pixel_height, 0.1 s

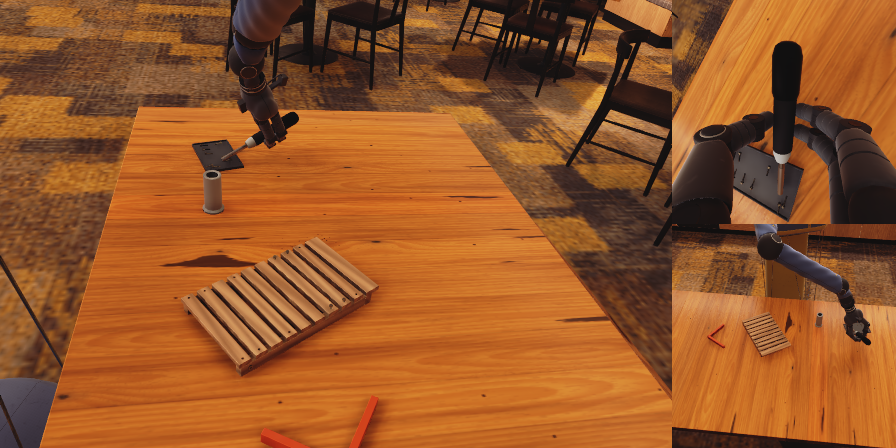R -114 634 1259, 14 86 49, 60 32 -73, 23, tips 0 -23 176, 15 22 178, -15 22 177. Base. Camera 708, 6 58 81, 100 -10 0

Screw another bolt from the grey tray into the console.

R264132077500509500485t500522491i500481493m500485495 B500500500
